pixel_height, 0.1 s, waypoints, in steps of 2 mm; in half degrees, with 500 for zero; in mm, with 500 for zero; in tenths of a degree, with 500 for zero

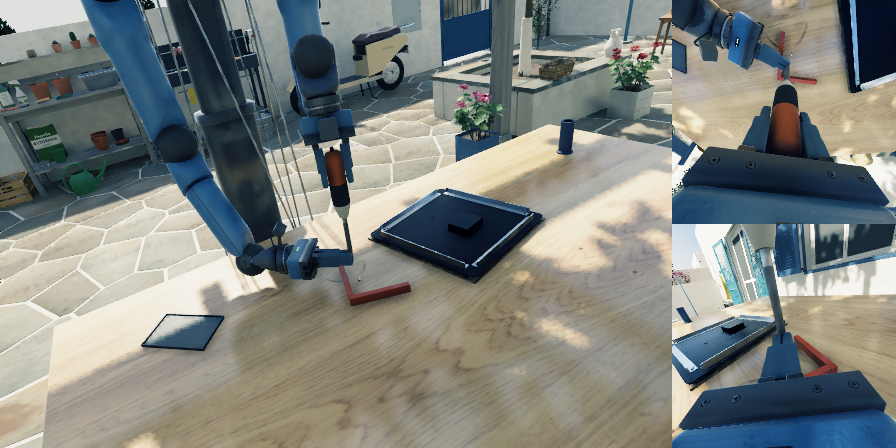R -58 508 751, 98 0 -19, -19 -1 -98, 2. L -49 317 742, 4 97 -24, 99 -1 11, 38. Base. Camera 1342, -8 49 87, 99 16 0

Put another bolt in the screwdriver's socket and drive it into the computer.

R346256417500500500507 L336177513499500500492 B500500500
